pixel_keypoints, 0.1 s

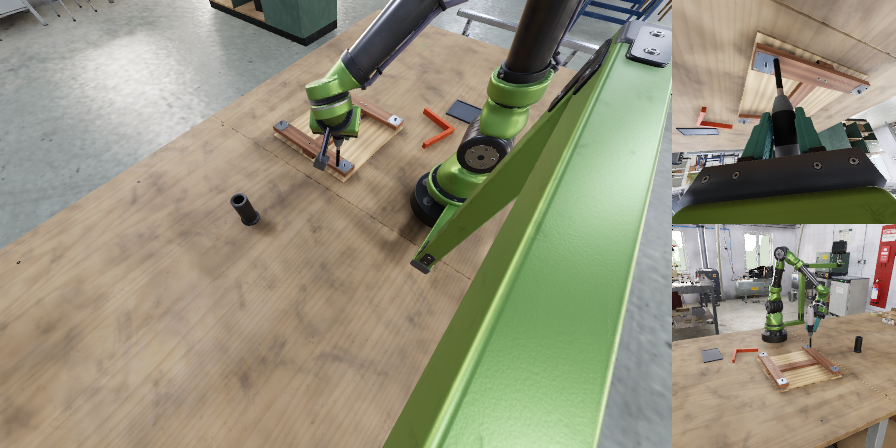R 6 -221 547, 7 -16 98, -99 -11 5, 32. Camera 527, 0 -47 -88

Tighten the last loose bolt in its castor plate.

R500321508511358509494356509
